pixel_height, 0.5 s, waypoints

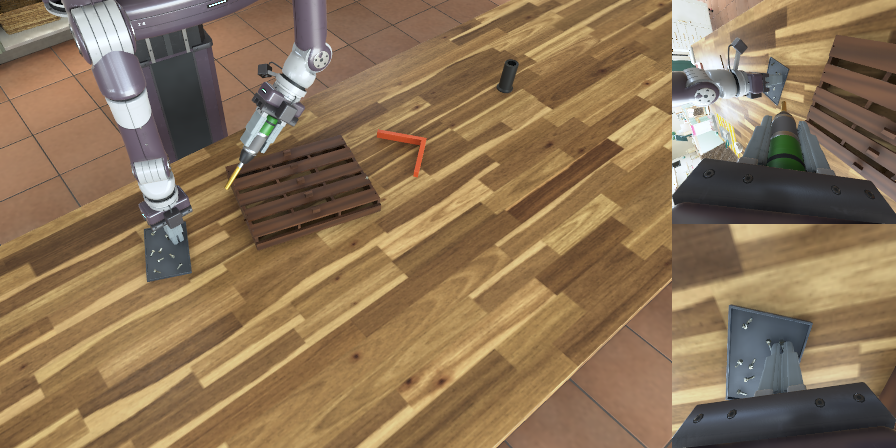R -356 1007 786, 0 100 0, 79 0 61, 3. L -166 819 895, -56 71 -43, 66 69 28, 33. Base. Camera 1022, 1 77 63, 100 -1 0

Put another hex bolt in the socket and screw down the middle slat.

R174233023500500500497 L254141204500500500468 B500500500
